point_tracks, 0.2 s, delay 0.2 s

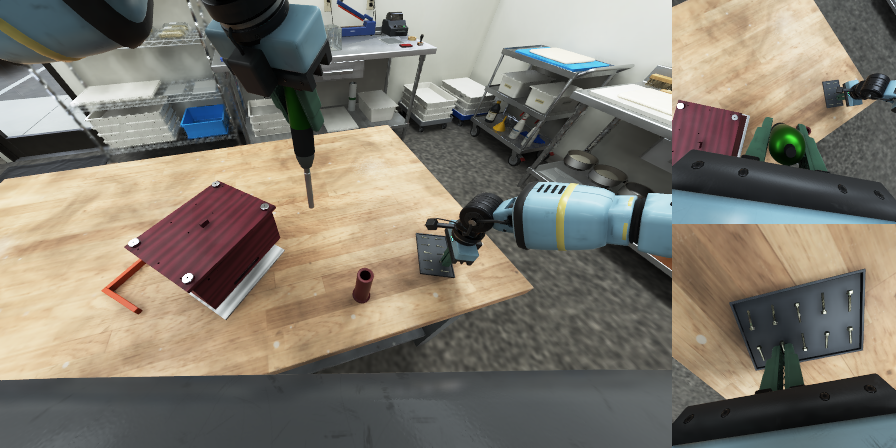R 324 109 658, -1 64 76, 13 -76 64, 4. L -46 -152 317, 21 30 93, 87 37 -32, 32. Base. Camera 1349, 0 -64 -77
0: (463.3, 235.3, 0.567)
1: (445.9, 263.5, 0.651)
2: (444.4, 256.4, 0.666)
10: (256.7, 18.2, 0.205)
11: (318.1, 119.8, 0.308)
12: (287.3, 111.8, 0.325)
base: (0.000, 0.000, 0.000)

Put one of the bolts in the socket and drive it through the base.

0: (461.5, 234.8, 0.566)
1: (444.4, 263.5, 0.650)
2: (442.8, 255.6, 0.667)
10: (256.2, 16.9, 0.204)
11: (308.1, 116.7, 0.313)
12: (296.3, 113.6, 0.319)
